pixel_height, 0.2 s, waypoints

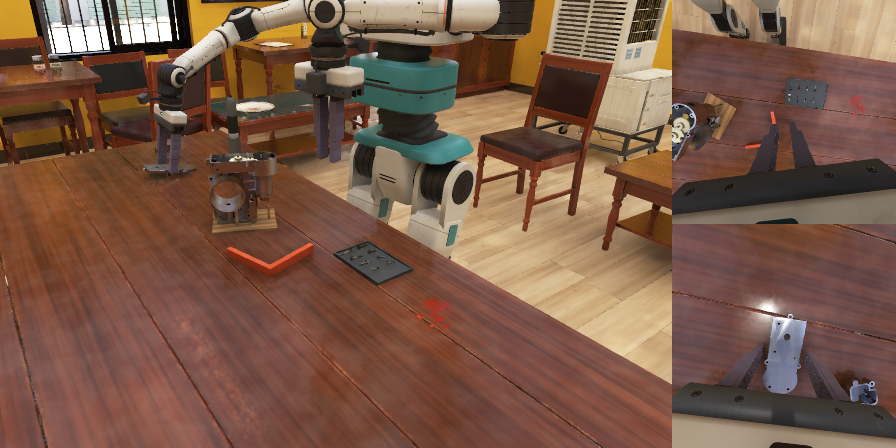R -498 522 1454, -17 98 -7, -63 -5 78, 76. L -12 321 961, 0 100 1, 78 0 -62, 21. Base. Camera 553, 0 44 90, 100 -1 0

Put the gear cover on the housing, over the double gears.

R167164030 L328153232 B500500500
